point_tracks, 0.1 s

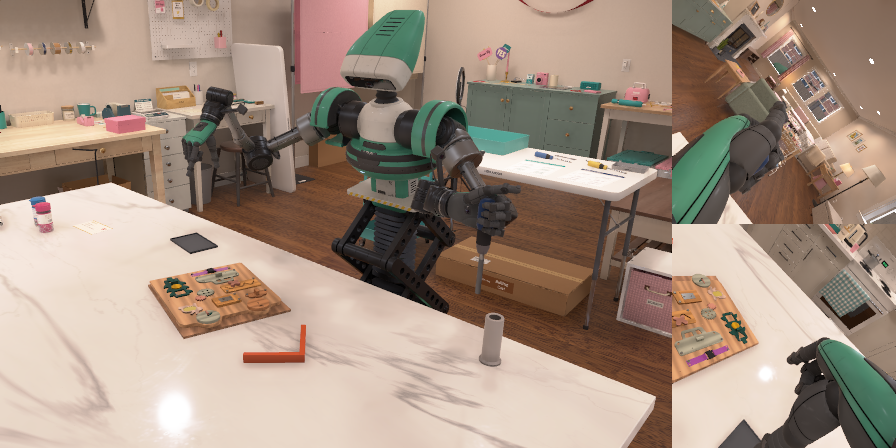R -389 -162 1736, -2 94 33, -52 28 -81, 71, tips 15 -12 123, 16 104 124, 6 44 74, -10 41 65, -21 39 60. L 296 -18 1123, -3 28 -96, -100 -2 3, 0, tips 54 -100 78, 22 -44 78, 5 -44 79, -11 -36 73, -28 -45 75. Base. Camera 713, 2 -94 -34
0: (199.2, 126.5, 1.696)
1: (212.4, 164.4, 1.773)
2: (190.5, 170.7, 1.699)
3: (0.015, -0.012, 0.123)
4: (0.016, 0.104, 0.124)
5: (0.006, 0.044, 0.074)
6: (-0.010, 0.041, 0.065)
7: (-0.021, 0.039, 0.060)
10: (479.0, 198.1, 1.238)
11: (486.3, 213.2, 1.123)
12: (497.0, 213.4, 1.123)
13: (0.054, -0.100, 0.078)
14: (0.022, -0.044, 0.078)
15: (0.005, -0.044, 0.079)
16: (-0.011, -0.036, 0.073)
17: (-0.028, -0.045, 0.075)
base: (0.000, 0.000, 0.000)

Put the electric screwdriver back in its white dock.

0: (198.4, 126.8, 1.697)
1: (211.8, 164.7, 1.774)
2: (189.8, 171.0, 1.701)
4: (0.015, 0.106, 0.124)
5: (0.006, 0.044, 0.075)
7: (-0.021, 0.039, 0.059)
10: (478.0, 197.3, 1.238)
11: (485.2, 212.5, 1.124)
12: (495.8, 212.7, 1.123)
14: (0.022, -0.044, 0.075)
15: (0.005, -0.044, 0.076)
16: (-0.011, -0.036, 0.071)
17: (-0.029, -0.045, 0.073)
base: (-0.019, 0.021, 0.000)
